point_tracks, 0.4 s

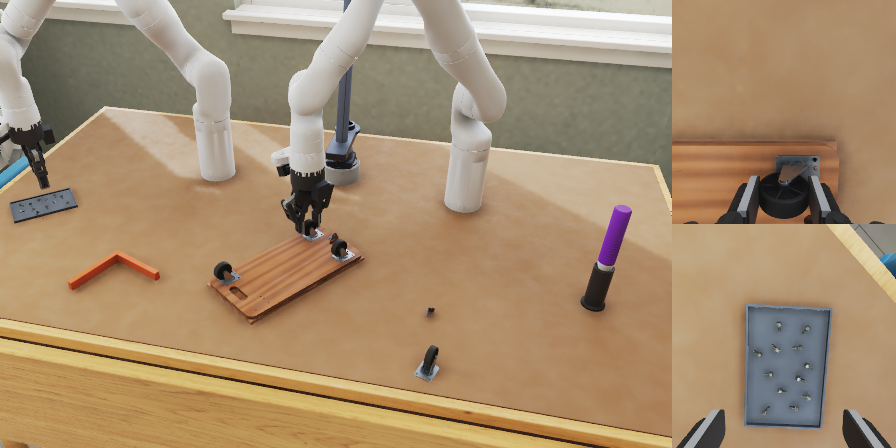R -722 -118 1522, -1 82 58, -54 -49 69, 85. L -63 -7 1412, -1 82 58, 74 -38 55, 38. Camera 868, 0 -82 -57
0: (25.4, 130.2, 1.453)
1: (43.8, 184.2, 1.486)
2: (34.7, 165.4, 1.558)
10: (306.6, 174.2, 1.343)
11: (317.1, 215.1, 1.428)
12: (297.5, 224.8, 1.395)

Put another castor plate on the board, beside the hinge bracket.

0: (25.4, 130.2, 1.452)
1: (43.8, 184.2, 1.485)
2: (34.7, 165.4, 1.558)
10: (306.7, 176.0, 1.344)
11: (320.4, 215.2, 1.435)
12: (294.0, 228.2, 1.391)
